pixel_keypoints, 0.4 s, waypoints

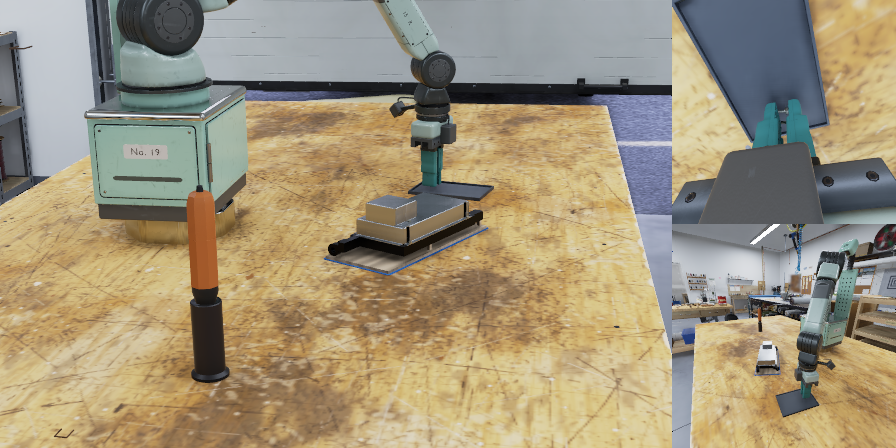R 192 -90 2103, 2 95 31, -52 27 -81, 11. Camera 570, -2 -95 -30

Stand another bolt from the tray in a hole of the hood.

R595345500596431499591435501
